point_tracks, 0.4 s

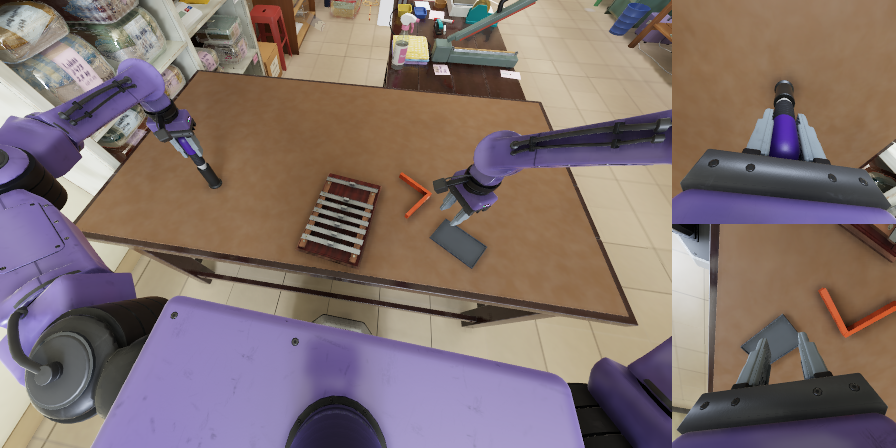R 306 -28 603, 0 48 88, -32 -83 45, 40. L -440 -223 696, -1 46 89, -99 13 -8, 31. Base. Camera 661, 0 -48 -88
0: (475.2, 183.9, 0.498)
1: (456.9, 221.8, 0.590)
2: (444.5, 203.4, 0.617)
10: (165.7, 115.7, 0.589)
11: (182.5, 151.0, 0.694)
12: (199.8, 149.3, 0.698)
base: (0.000, 0.000, 0.000)

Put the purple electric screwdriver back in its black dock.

0: (475.4, 183.9, 0.498)
1: (457.0, 221.8, 0.589)
2: (444.6, 203.4, 0.617)
10: (166.5, 116.8, 0.592)
11: (184.8, 151.7, 0.697)
12: (198.7, 150.3, 0.700)
base: (0.000, 0.000, -0.001)
